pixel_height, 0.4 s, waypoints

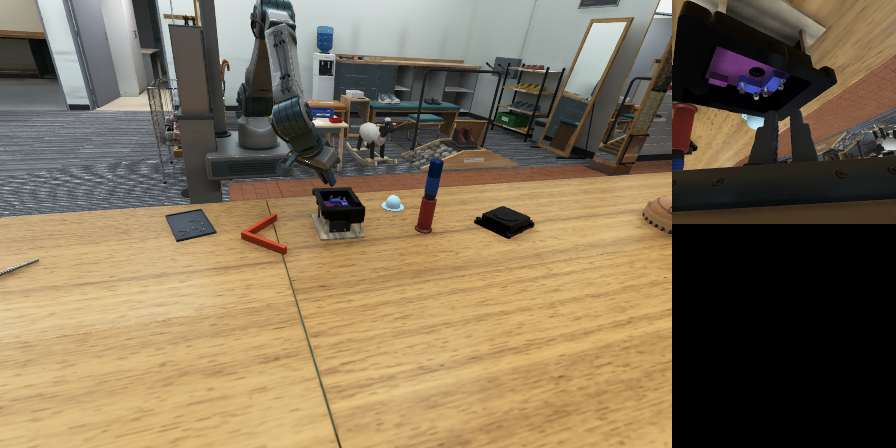R 0 329 860, 37 79 48, -78 -2 63, 11. Base. Camera 458, 3 47 88, 100 -6 0

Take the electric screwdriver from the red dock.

R328179129500500500500 B579500498
